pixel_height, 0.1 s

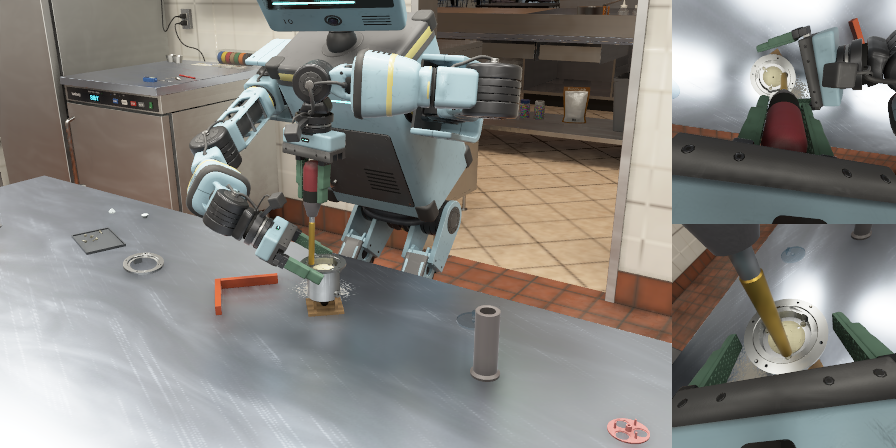R -46 539 1254, 86 50 -11, -13 0 -99, 108. L -56 396 1255, -6 100 1, -79 -5 61, 36. Base. Camera 630, -1 34 94, 100 3 0

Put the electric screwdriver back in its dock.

R318262095500500500500 L312190241500500500490 B500500500
